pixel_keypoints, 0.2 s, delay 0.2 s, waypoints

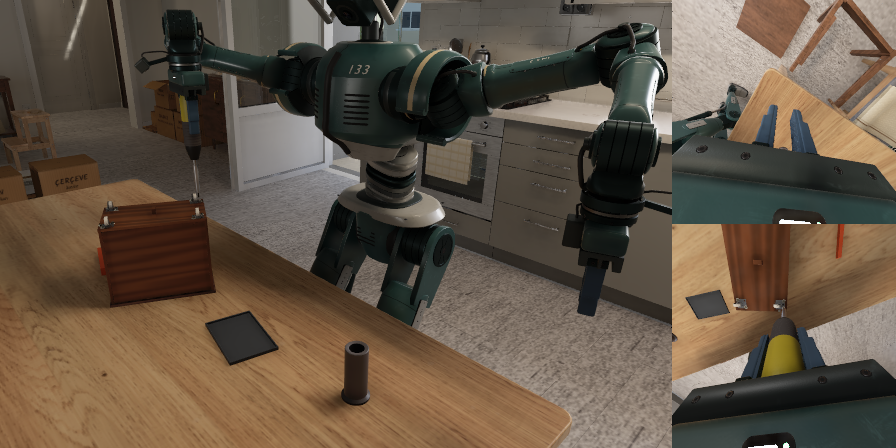R -322 -216 1111, -1 93 38, -54 -32 78, 37. L 337 103 669, -1 92 39, -45 34 -82, 20. Base. Camera 577, 1 -93 -38

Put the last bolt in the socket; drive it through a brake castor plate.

R349272501357357514354354488 L768489500 B500500500
